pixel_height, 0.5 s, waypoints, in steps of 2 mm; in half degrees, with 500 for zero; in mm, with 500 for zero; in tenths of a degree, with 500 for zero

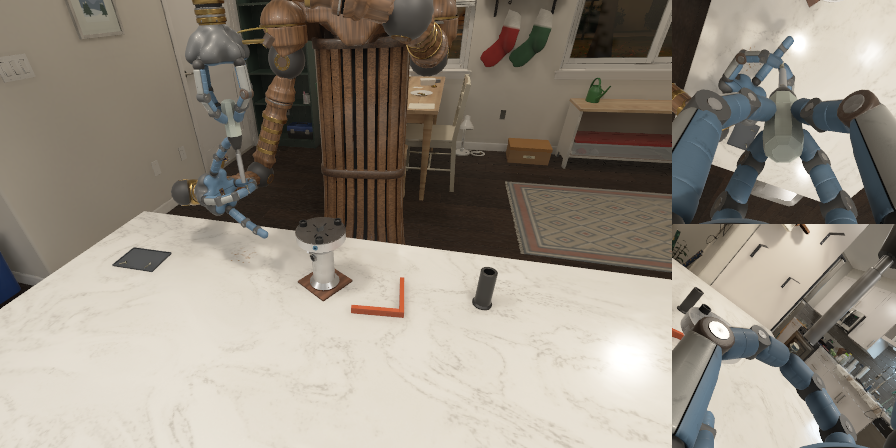R -245 406 829, 83 -23 -50, -51 1 -86, 0, tips 0 -7 162, 132 0 168, 0 9 162, -131 0 169. L -254 208 830, 0 100 -2, 85 -1 -53, 27, tips 0 23 179, 24 0 178, 0 -24 178, -23 0 178. Base. Camera 1434, -2 53 85, 100 5 0

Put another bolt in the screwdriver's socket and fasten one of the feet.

R248190514500500501500t500501500i500500500m500497497r500500500 L233115610500500500486t501475485i471500482m500534477r529500481 B500500500
